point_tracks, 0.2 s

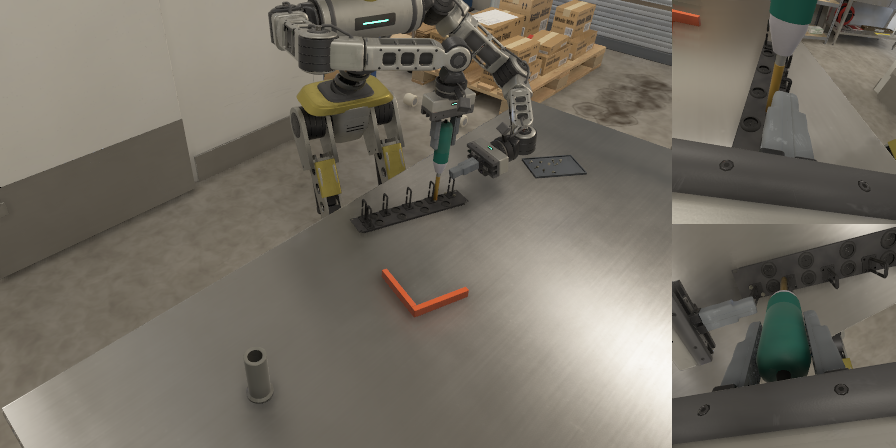R 251 -194 1291, 0 79 61, -92 25 -32, 36. L 298 -130 1380, -89 41 -18, -40 -56 72, 0. Base. Camera 1590, 0 -78 -62
0: (448.6, 92.6, 1.217)
1: (452.2, 138.0, 1.300)
2: (431.7, 142.7, 1.282)
10: (494.0, 152.8, 1.401)
11: (451.6, 169.5, 1.387)
12: (456.1, 173.4, 1.373)
base: (0.000, 0.000, 0.000)

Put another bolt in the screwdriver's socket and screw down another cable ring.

0: (448.7, 95.2, 1.220)
1: (450.0, 140.7, 1.302)
2: (433.3, 144.5, 1.287)
10: (493.6, 155.1, 1.407)
11: (451.5, 172.7, 1.394)
12: (455.9, 176.6, 1.380)
